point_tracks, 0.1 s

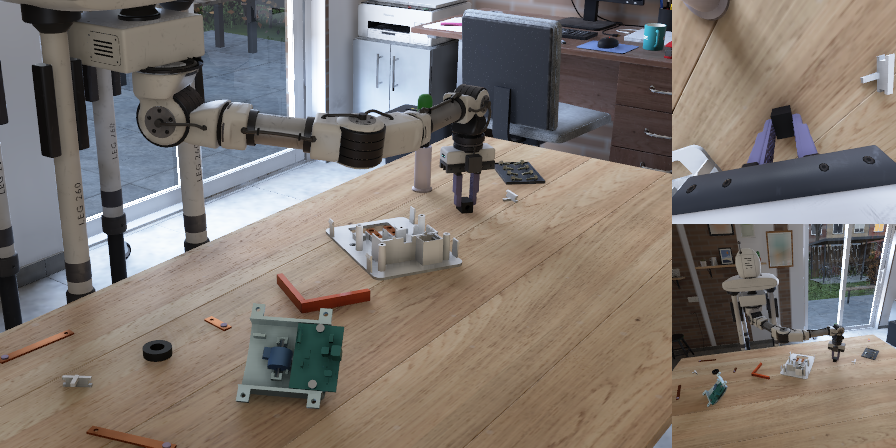R 286 -54 2147, 0 93 38, 96 -10 25, 25. Base. Camera 779, 0 -93 -37
0: (467.0, 146.7, 2.102)
1: (454.8, 199.5, 2.142)
2: (473.5, 197.6, 2.153)
base: (0.000, 0.000, 0.000)

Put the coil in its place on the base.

0: (467.0, 146.2, 2.101)
1: (459.7, 198.6, 2.144)
2: (468.6, 197.7, 2.149)
